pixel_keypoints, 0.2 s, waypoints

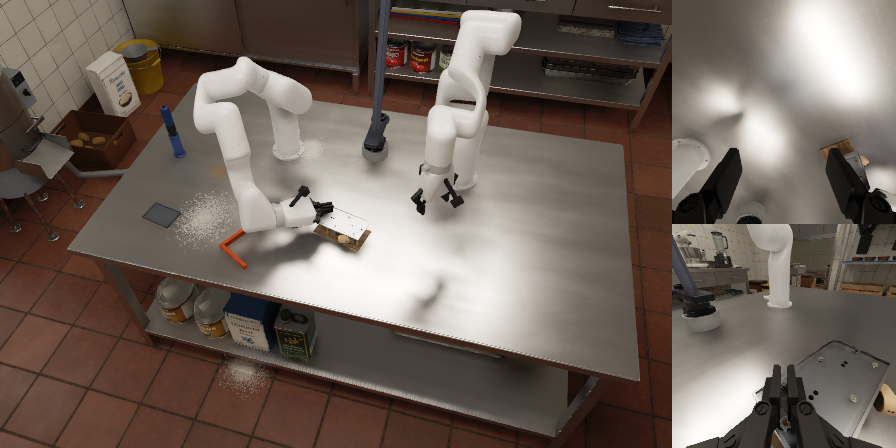R -35 -53 1793, 93 -17 31, 34 70 -63, 6. L 288 -64 1605, 4 65 75, -83 44 -33, 84. Camera 2156, -4 -65 -76

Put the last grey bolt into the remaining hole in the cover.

R454483501487472499489477503 L599423500
